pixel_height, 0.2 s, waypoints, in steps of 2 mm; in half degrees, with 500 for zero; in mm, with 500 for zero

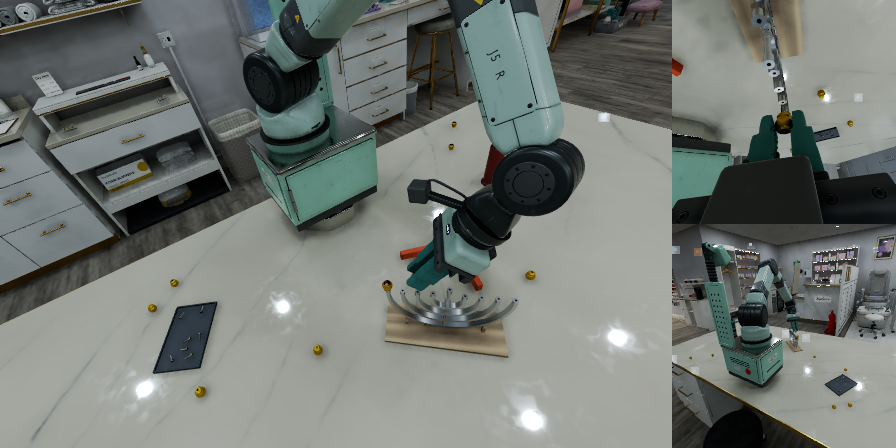R 71 406 293, -51 85 10, -20 0 -98, 17. Camera 1330, -10 68 72, 99 15 0

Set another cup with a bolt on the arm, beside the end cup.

R414274462500500500497
